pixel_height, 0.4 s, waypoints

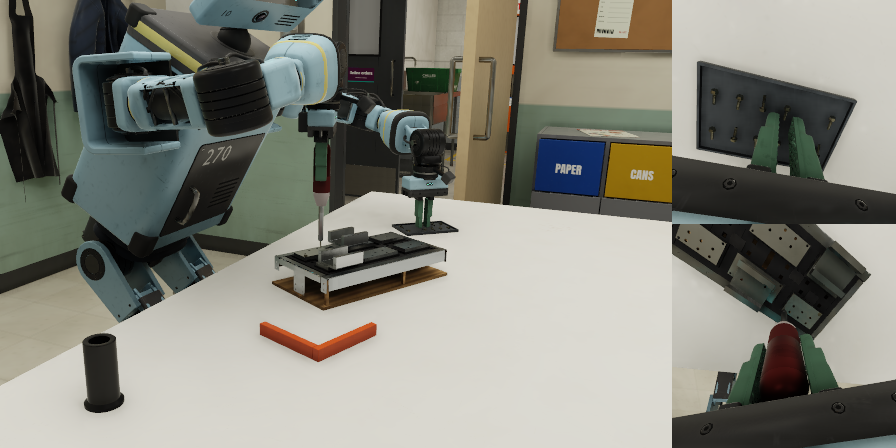R -23 206 1173, -1 100 0, -6 0 -100, 34. L 234 400 1561, 0 100 1, -94 0 -34, 12. Base. Camera 422, 0 25 97, 100 -2 0

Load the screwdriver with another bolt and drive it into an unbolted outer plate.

R321173214500500500467 L422223017500500500500 B500500500
